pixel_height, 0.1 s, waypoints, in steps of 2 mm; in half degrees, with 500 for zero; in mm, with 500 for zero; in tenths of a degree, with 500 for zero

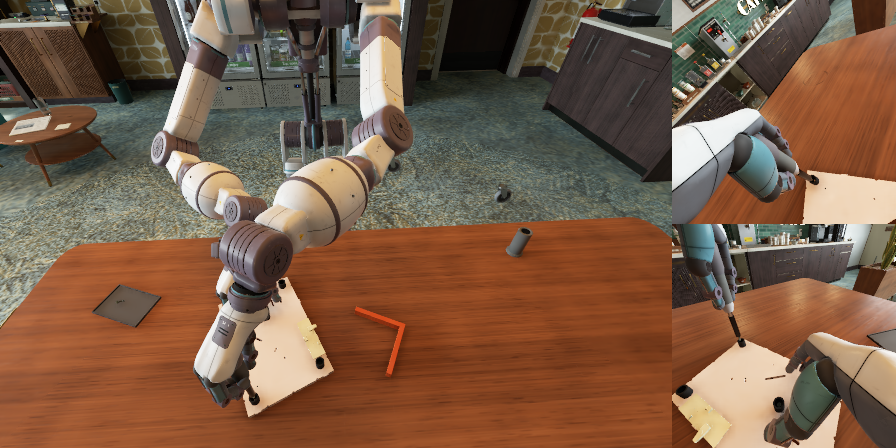R -211 679 409, 42 86 -30, -73 13 -67, 61, tips 22 2 153, 22 113 155, 9 54 92. L -179 568 216, 8 100 2, 46 -5 89, 17, tips 23 -38 153, 34 -81 154, 8 -70 152. Base. Camera 1487, -1 68 73, 100 2 0

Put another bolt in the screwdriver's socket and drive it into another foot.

R256310404500500500500t500500500i500500500m500500500 L242373458501500501486t504469489i496521492m500507497 B500500500
